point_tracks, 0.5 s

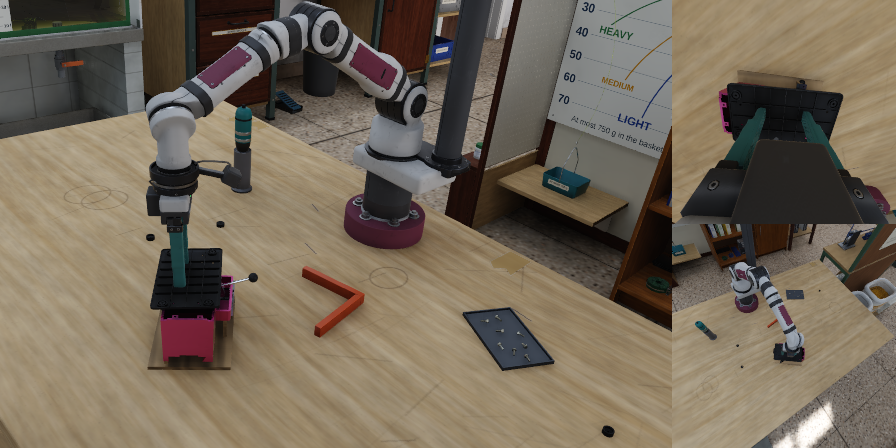R -240 67 1030, -6 87 48, -12 -49 86, 54. Camera 699, 9 -87 -49
0: (175.4, 197.3, 0.972)
1: (178.2, 279.8, 0.998)
2: (181.9, 253.8, 1.062)

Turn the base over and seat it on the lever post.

0: (175.7, 202.2, 0.977)
1: (179.4, 276.9, 1.020)
2: (181.1, 265.1, 1.049)
